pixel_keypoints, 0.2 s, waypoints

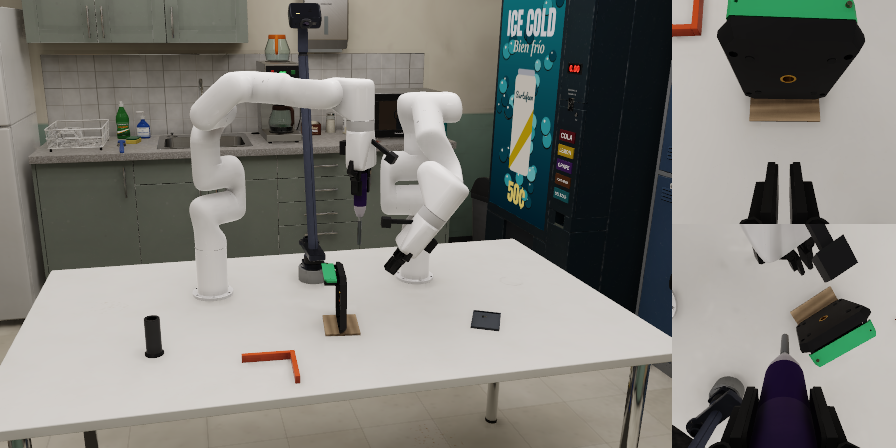R 66 -107 1792, 1 96 28, -48 25 -84, 35. L 157 108 1776, -60 77 22, -8 -32 94, 8. Camera 785, 0 -96 -28

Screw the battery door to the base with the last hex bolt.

R524374500526438492523440508 L596510505572561510575569505
